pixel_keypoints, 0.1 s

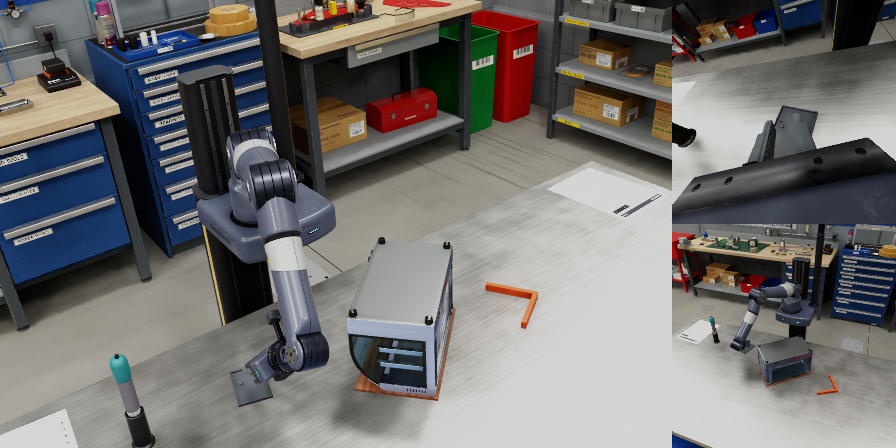R -183 305 1540, -57 26 78, 66 -42 62, 27. Base. Camera 1088, -9 -86 -50

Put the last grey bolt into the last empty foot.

R438713511401726510417708510 B500500500
